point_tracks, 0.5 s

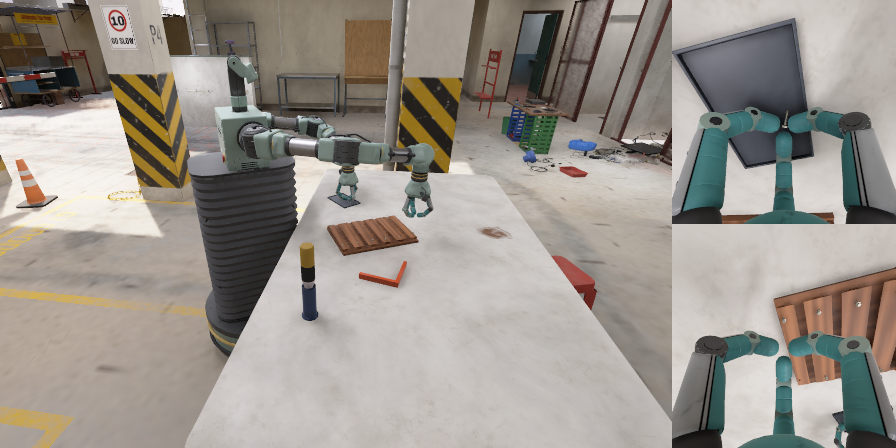R 303 -30 1344, 0 88 47, -90 -20 39, 13, tips 0 -15 132, 12 7 132, -13 7 133. L 63 -118 1716, 3 87 50, 62 -41 67, 12, tips 0 14 132, 12 -7 133, -12 -7 133. Base. Camera 702, 0 -88 -47
0: (417.2, 186.0, 1.288)
1: (418.1, 215.9, 1.337)
2: (409.6, 214.3, 1.350)
3: (0.000, -0.015, 0.132)
4: (0.012, 0.007, 0.132)
5: (-0.013, 0.007, 0.133)
10: (347.4, 176.1, 1.656)
11: (349.7, 197.7, 1.726)
12: (345.8, 200.1, 1.705)
13: (0.000, 0.014, 0.132)
14: (0.012, -0.007, 0.133)
15: (-0.012, -0.007, 0.133)
base: (0.000, 0.000, 0.000)

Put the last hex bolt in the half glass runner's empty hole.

0: (417.2, 185.9, 1.288)
1: (418.1, 215.9, 1.337)
2: (409.5, 214.3, 1.350)
4: (0.012, 0.007, 0.133)
5: (-0.013, 0.008, 0.133)
10: (347.4, 177.0, 1.659)
11: (349.0, 199.0, 1.725)
12: (346.6, 200.5, 1.712)
13: (0.000, 0.009, 0.130)
14: (0.005, -0.003, 0.129)
15: (-0.006, -0.004, 0.129)
